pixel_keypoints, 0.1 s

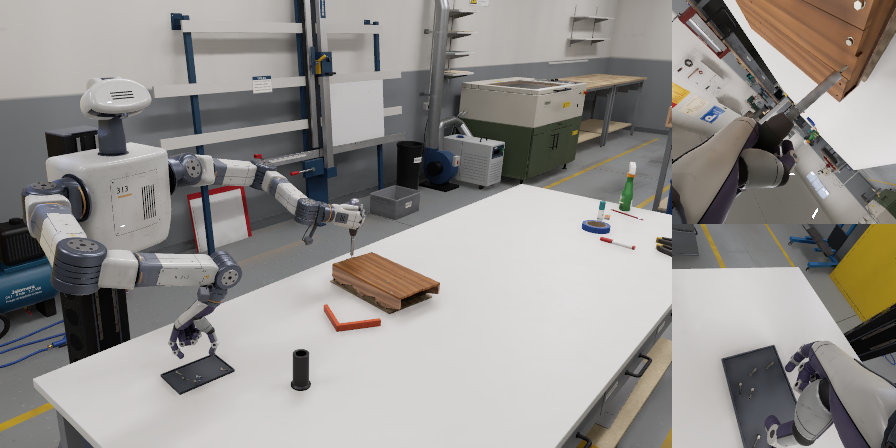R -338 314 1405, 16 97 17, -98 14 15, 42, tips 15 7 119, 15 86 119, 6 44 74, -10 40 66, -22 39 60. L 80 -27 1964, 45 -20 87, -86 -36 36, 0, tips 35 -64 103, 20 -39 66, 5 -37 67, -9 -31 64, -22 -30 63. Base. Camera 815, 3 -94 -33

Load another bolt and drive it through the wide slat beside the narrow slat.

R350622500374690499346694500t500499499i499499500m500500501r500500500l500500499 L507497499520485499525488499t500498499i500494492m499492493r499489491l499489484 B500500500
